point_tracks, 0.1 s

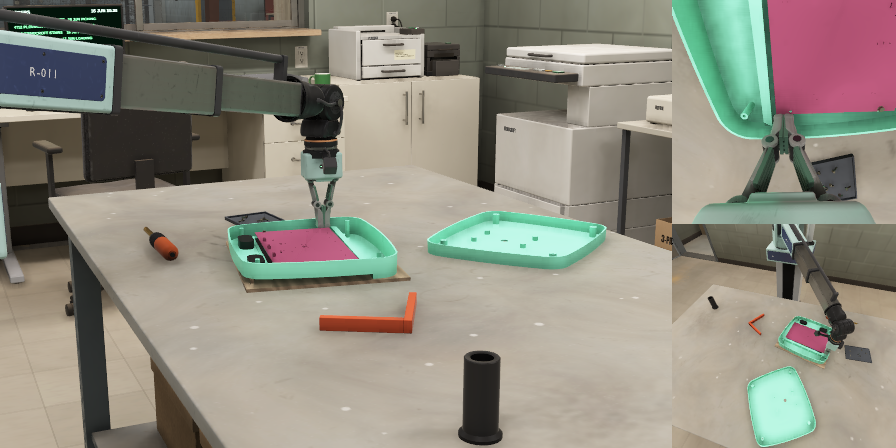R -25 -6 1886, 2 98 20, -97 6 -22, 0. Base. Camera 473, -1 -97 -23
0: (320.3, 158.2, 1.862)
1: (326.9, 219.6, 1.888)
2: (316.8, 220.3, 1.884)
base: (0.000, 0.000, 0.000)

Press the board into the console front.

0: (320.6, 162.6, 1.867)
1: (327.0, 224.2, 1.890)
2: (316.9, 224.7, 1.886)
